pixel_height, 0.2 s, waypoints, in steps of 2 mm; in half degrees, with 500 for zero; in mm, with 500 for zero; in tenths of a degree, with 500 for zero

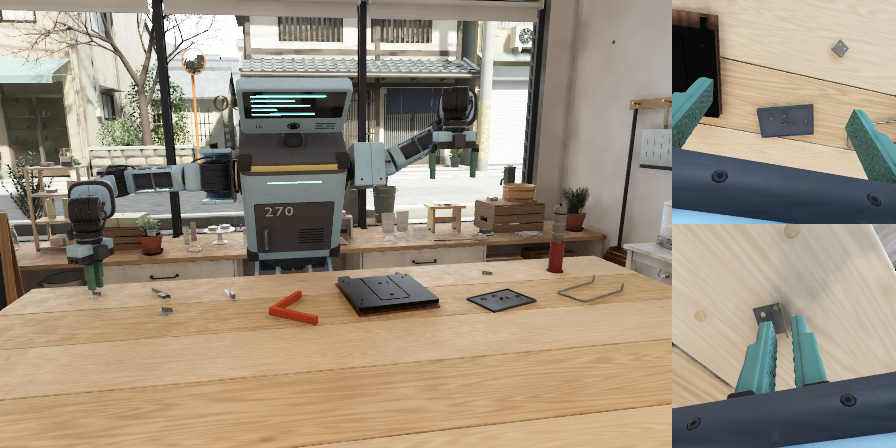R -667 408 1160, 0 100 0, 31 0 95, 14. L 335 131 1284, 1 100 0, 99 -1 15, 110. Base. Camera 1201, 0 21 98, 100 1 0

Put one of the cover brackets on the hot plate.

R095288390500500500500 L452173535
